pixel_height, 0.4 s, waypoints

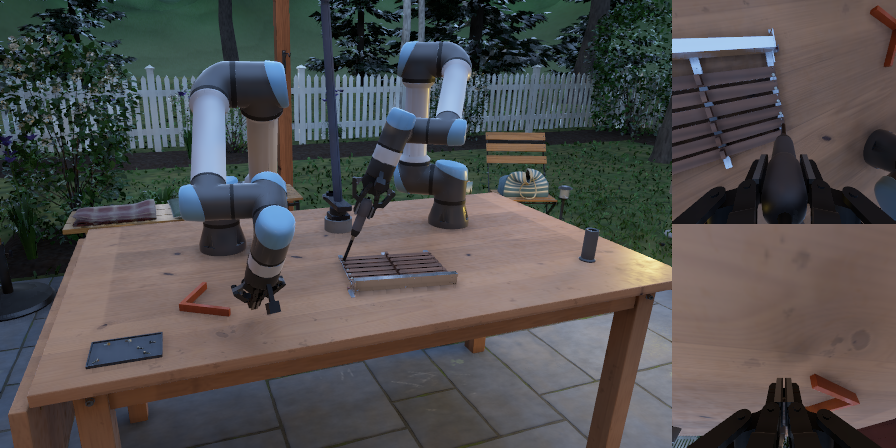R -187 555 1064, -26 84 47, -88 -1 -47, 2. L 87 432 1405, -35 94 -2, -94 -35 1, 34. Camera 612, 0 32 95, 100 -1 0

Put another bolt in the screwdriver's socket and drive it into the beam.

R286293051536554508498 L364207181500500500490
